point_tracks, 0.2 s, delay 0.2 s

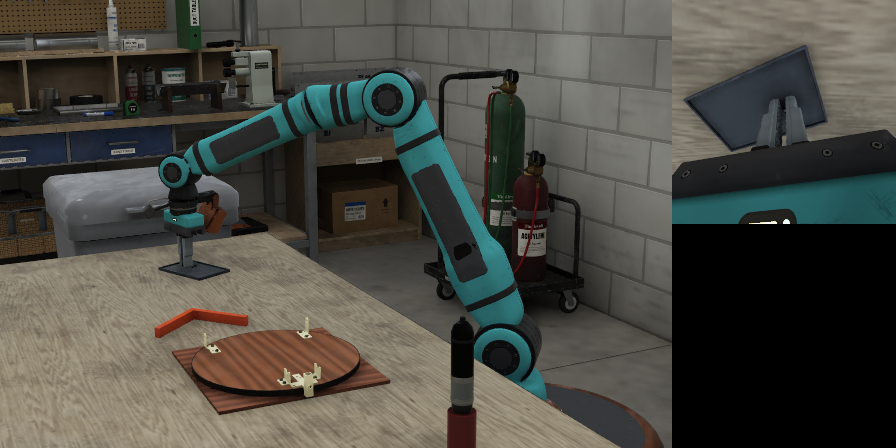R -359 89 2380, 2 97 23, -64 -17 75, 7. Camera 644, -2 -97 -23
0: (182.3, 211.4, 2.352)
1: (187.9, 261.4, 2.370)
2: (182.1, 259.2, 2.390)

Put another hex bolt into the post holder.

0: (181.5, 211.1, 2.358)
1: (187.0, 261.0, 2.375)
2: (181.1, 258.7, 2.396)
